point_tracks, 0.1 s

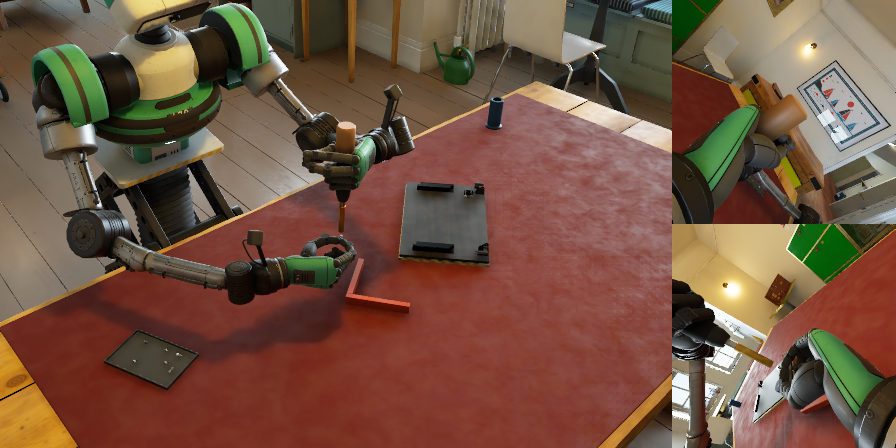R 15 30 1349, 52 -53 67, 85 36 -38, 0, tips 17 39 106, 19 51 107, 7 43 70, -10 41 62, -21 40 56. L -47 -115 1229, -98 6 -20, -20 -56 81, 0, tips 14 -47 121, 23 -44 123, 5 -46 123, -9 -34 66, -21 -36 66. Base. Camera 1720, 0 -82 -58
0: (309.1, 274.4, 1.269)
1: (338.3, 236.6, 1.353)
2: (347.1, 240.4, 1.346)
3: (0.017, 0.039, 0.106)
4: (0.019, 0.051, 0.107)
5: (0.007, 0.043, 0.070)
6: (-0.010, 0.041, 0.062)
7: (-0.021, 0.040, 0.056)
10: (373.8, 155.4, 1.253)
11: (307.5, 155.3, 1.237)
12: (309.4, 160.7, 1.221)
13: (0.014, -0.047, 0.121)
14: (0.023, -0.044, 0.123)
15: (0.005, -0.046, 0.123)
16: (-0.009, -0.034, 0.066)
17: (-0.021, -0.036, 0.066)
base: (0.000, 0.000, 0.000)

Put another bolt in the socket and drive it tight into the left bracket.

0: (309.0, 274.2, 1.269)
1: (338.2, 236.4, 1.353)
2: (347.0, 240.2, 1.346)
3: (0.018, 0.040, 0.105)
4: (0.019, 0.050, 0.107)
5: (0.007, 0.043, 0.069)
10: (373.6, 154.9, 1.252)
11: (307.2, 155.4, 1.237)
12: (309.1, 160.8, 1.221)
13: (0.017, -0.067, 0.111)
14: (0.017, -0.031, 0.116)
15: (0.005, -0.035, 0.116)
16: (-0.009, -0.037, 0.060)
17: (-0.021, -0.039, 0.059)
